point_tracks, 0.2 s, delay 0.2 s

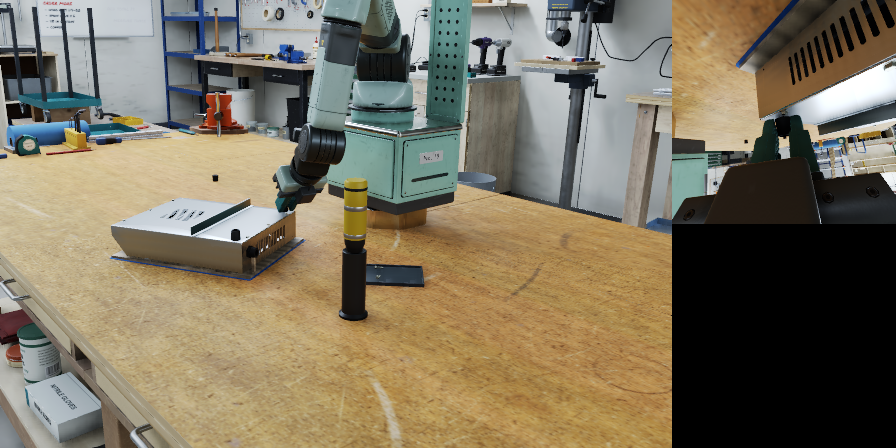R -107 -43 1418, -36 47 80, -87 14 -47, 15. Camera 1217, 1 -96 -29
0: (303.1, 173.1, 1.321)
1: (292.5, 202.0, 1.426)
2: (277.4, 204.0, 1.409)

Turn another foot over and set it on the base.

0: (303.4, 173.4, 1.321)
1: (294.8, 201.9, 1.428)
2: (275.5, 204.5, 1.406)
